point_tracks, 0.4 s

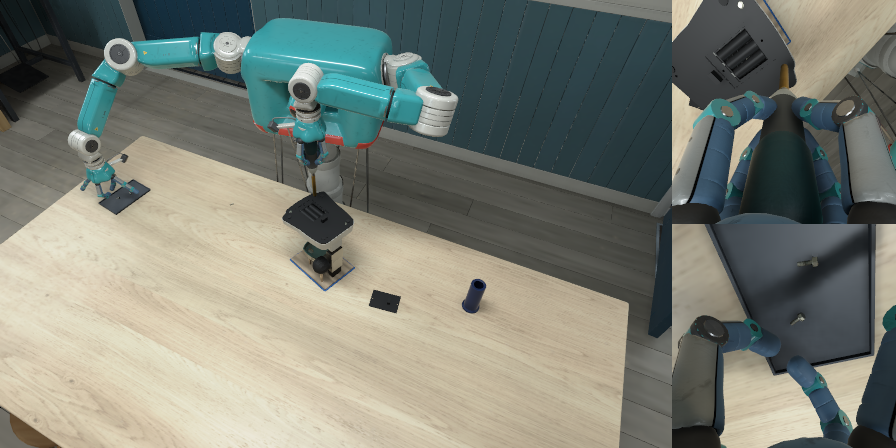R -775 -108 1533, 1 67 74, -9 74 -67, 12, tips 0 -13 112, 96 0 109, 0 13 112, -96 0 108. L -64 -172 1156, 1 68 73, -80 -44 42, 22, tips 0 17 123, 16 0 123, 0 -19 122, -18 0 122. Base. Camera 1079, -1 -67 -74
0: (95.8, 164.9, 1.444)
1: (112.0, 188.5, 1.543)
2: (108.0, 195.0, 1.522)
3: (0.000, -0.013, 0.112)
4: (0.096, 0.000, 0.109)
5: (0.000, 0.013, 0.112)
6: (-0.096, 0.000, 0.108)
10: (307.9, 117.6, 1.068)
11: (304.2, 154.0, 1.165)
12: (316.8, 160.1, 1.148)
13: (0.000, 0.017, 0.123)
14: (0.016, 0.000, 0.123)
15: (0.000, -0.019, 0.122)
16: (-0.018, 0.000, 0.122)
base: (0.000, 0.000, 0.000)

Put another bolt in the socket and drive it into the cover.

3: (0.000, -0.014, 0.111)
6: (-0.096, 0.000, 0.109)
10: (307.8, 119.6, 1.072)
11: (306.3, 156.7, 1.165)
12: (314.5, 160.7, 1.154)
13: (0.000, -0.004, 0.110)
14: (-0.014, -0.009, 0.101)
15: (0.000, 0.014, 0.099)
16: (0.011, -0.009, 0.103)
